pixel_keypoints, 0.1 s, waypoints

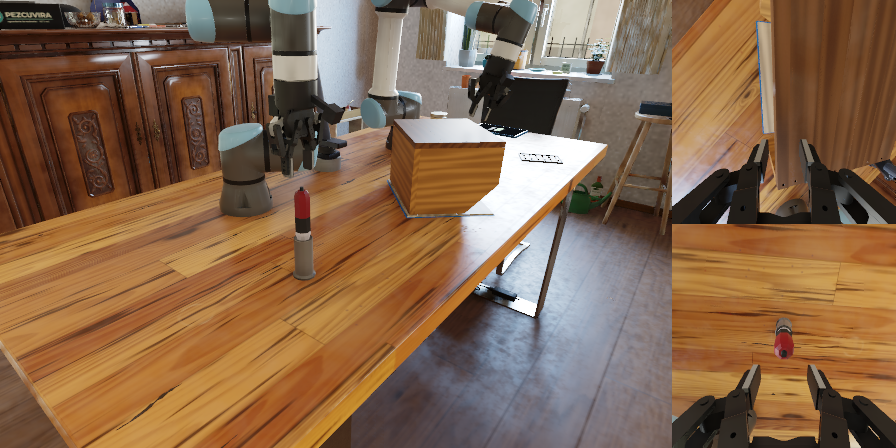R -71 -117 810, -1 90 43, -59 34 -73, 52. L 427 -335 1272, -28 88 39, -96 -23 -18, 35. Camera 489, 1 -90 -43

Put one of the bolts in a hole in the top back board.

R459308500 L663244484635303485655311486
